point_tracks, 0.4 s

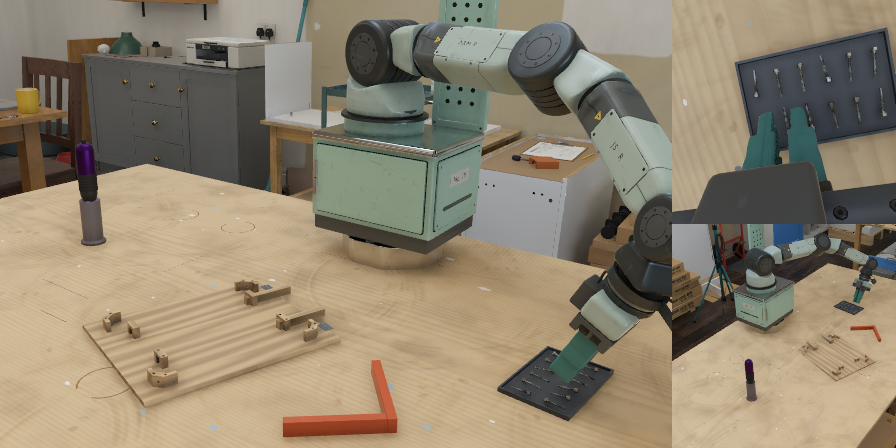R 289 175 844, -35 74 57, 68 -22 70, 13. Camera 485, 2 -95 -33
0: (624.5, 298.4, 0.776)
1: (561.7, 368.8, 0.833)
2: (573.3, 359.3, 0.856)

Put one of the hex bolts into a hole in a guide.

0: (626.8, 303.6, 0.773)
1: (561.4, 371.2, 0.833)
2: (573.4, 361.7, 0.856)
